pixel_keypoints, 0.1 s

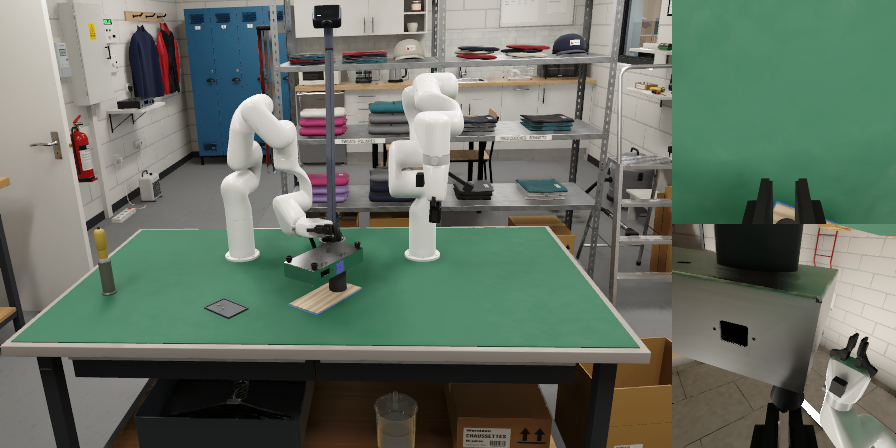R -22 18 1902, 54 5 -84, 84 -10 53, 6. L 289 -31 1719, 4 95 32, -25 32 -91, 14. Camera 797, -3 -95 -32

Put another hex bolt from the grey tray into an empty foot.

R474504500490507502495507499 L598423500
